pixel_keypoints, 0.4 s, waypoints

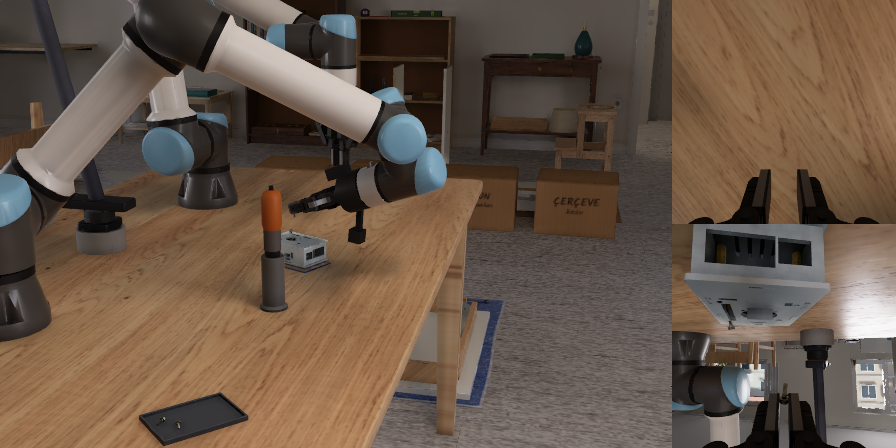R -65 -35 1631, -82 21 54, -50 22 -84, 6. L 8 -152 1874, 1 96 27, 71 18 -68, 18. Camera 524, 0 -96 -27

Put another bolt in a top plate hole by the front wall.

R514469509466487507461490510 L502314500509397500497394500
